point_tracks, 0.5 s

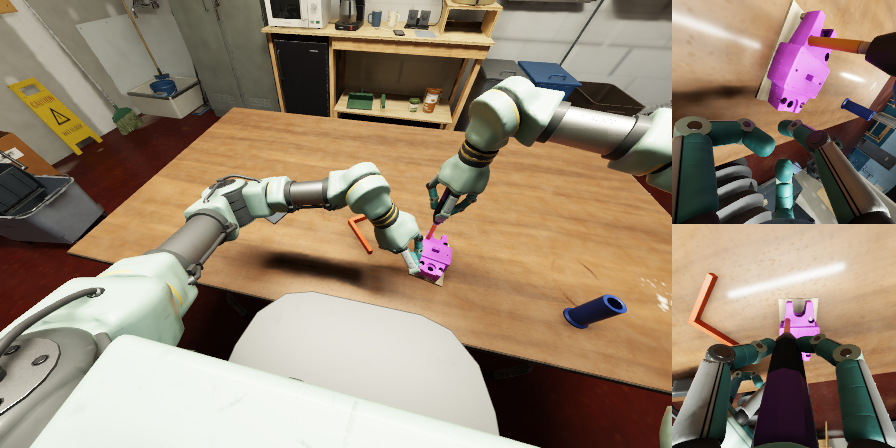R 255 -32 541, -3 61 79, 55 67 -50, 26, tips 0 -19 145, 20 12 145, -17 10 145. L 191 77 539, 59 60 54, 70 -71 3, 10, tips 0 1 147, 16 -10 108, -17 -10 108. Base. Camera 559, 0 -63 -77
0: (465.0, 169.8, 0.447)
1: (433.4, 203.6, 0.553)
2: (448.3, 215.8, 0.530)
3: (0.000, -0.019, 0.145)
4: (0.020, 0.012, 0.145)
5: (-0.017, 0.010, 0.145)
10: (391.7, 225.5, 0.474)
11: (418.7, 250.8, 0.539)
12: (410.0, 259.7, 0.538)
13: (0.000, 0.001, 0.147)
14: (0.016, -0.010, 0.108)
15: (-0.017, -0.010, 0.108)
base: (0.000, 0.000, 0.000)

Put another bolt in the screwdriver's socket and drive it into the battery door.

0: (461.2, 178.6, 0.464)
1: (433.4, 212.1, 0.565)
2: (443.3, 220.3, 0.549)
3: (0.000, -0.002, 0.136)
4: (-0.007, -0.004, 0.130)
5: (0.007, -0.003, 0.130)
10: (391.9, 225.3, 0.475)
11: (418.7, 250.6, 0.540)
12: (410.2, 259.4, 0.539)
13: (0.000, 0.000, 0.146)
